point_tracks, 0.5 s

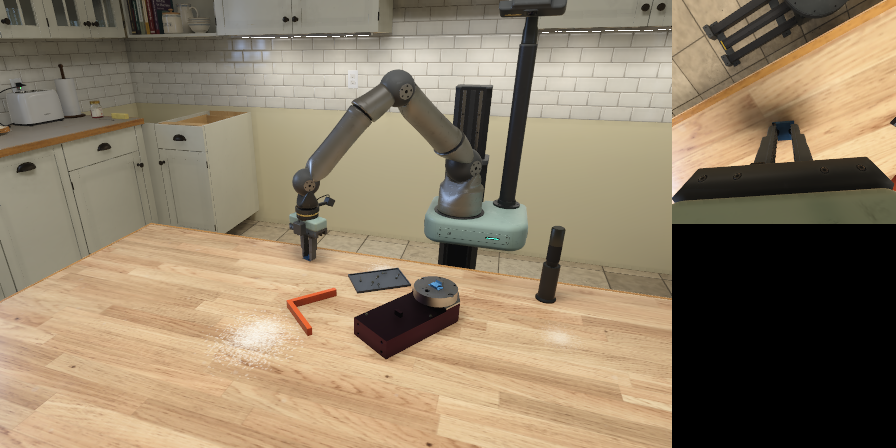R -80 89 1327, 1 92 38, 75 24 -62, 19. Base. Camera 608, -2 -92 -38
0: (306.6, 215.6, 1.281)
1: (303.5, 251.1, 1.339)
2: (312.9, 254.9, 1.315)
base: (0.000, 0.000, 0.000)

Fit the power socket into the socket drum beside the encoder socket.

0: (307.6, 212.8, 1.273)
1: (306.8, 249.6, 1.325)
2: (311.6, 251.5, 1.313)
